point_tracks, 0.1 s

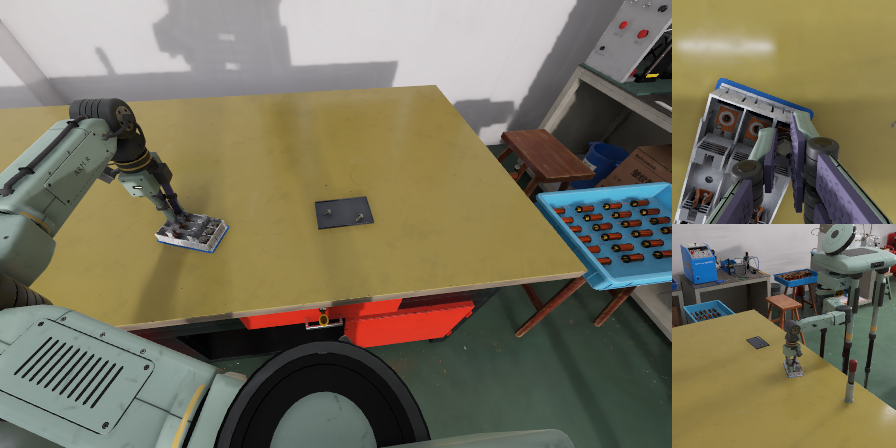R -412 -31 662, 0 63 77, -13 -77 63, 9. Base. Camera 539, 0 -63 -77
0: (143.4, 173.1, 0.569)
1: (168.6, 215.0, 0.652)
2: (171.7, 206.3, 0.671)
base: (0.000, 0.000, 0.000)

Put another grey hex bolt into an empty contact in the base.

0: (143.5, 173.1, 0.569)
1: (167.8, 217.3, 0.648)
2: (172.5, 204.2, 0.676)
